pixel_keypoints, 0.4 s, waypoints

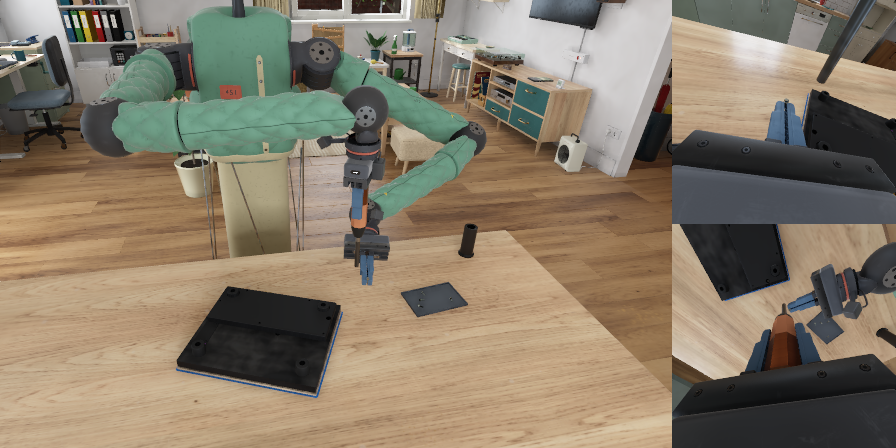R 49 -32 905, -2 86 51, 26 -49 83, 31. L 73 130 1018, -3 75 -67, -100 -5 -2, 2. Base. Camera 758, 1 -86 -51

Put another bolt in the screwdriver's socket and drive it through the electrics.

R525395499521478514523471485 L524525503519578494525578493 B500500500
